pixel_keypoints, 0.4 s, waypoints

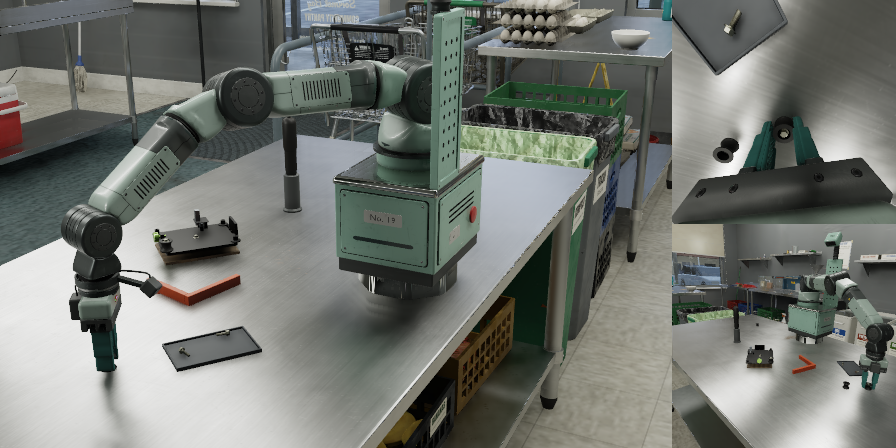R -375 220 1418, 1 94 35, 8 35 -93, 27. Camera 713, -2 -94 -35

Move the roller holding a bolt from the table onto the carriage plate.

R262564507271654506269671509
